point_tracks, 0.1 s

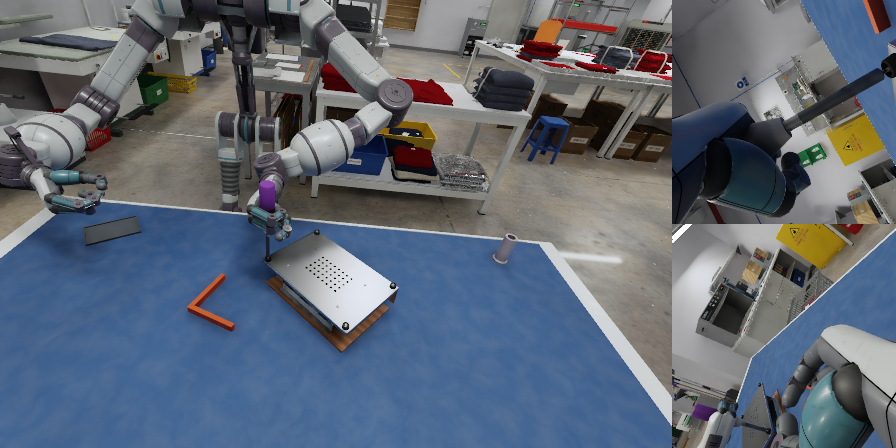R -545 -77 770, 96 -4 27, 20 77 -61, 0, tips 24 43 133, 27 73 135, 9 54 92. L -105 11 746, 72 48 -50, 67 -31 68, 0, tips 48 -74 129, 29 -47 85, 8 -47 83. Base. Camera 1461, 10 -80 -60
0: (44.7, 191.1, 0.737)
1: (106.5, 187.4, 0.776)
2: (104.6, 193.4, 0.764)
3: (0.024, 0.043, 0.133)
4: (0.027, 0.073, 0.135)
5: (0.009, 0.054, 0.092)
10: (257.7, 204.2, 0.806)
11: (292.5, 226.4, 0.753)
12: (285.9, 229.2, 0.739)
13: (0.048, -0.074, 0.129)
14: (0.029, -0.047, 0.085)
15: (0.008, -0.047, 0.083)
base: (0.000, 0.000, 0.000)

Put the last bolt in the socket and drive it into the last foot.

0: (44.7, 190.9, 0.737)
1: (106.5, 187.3, 0.776)
2: (104.6, 193.3, 0.764)
10: (257.7, 204.3, 0.806)
11: (292.5, 226.8, 0.754)
12: (285.9, 229.6, 0.740)
13: (0.046, -0.078, 0.128)
14: (0.031, -0.057, 0.072)
15: (0.008, -0.057, 0.072)
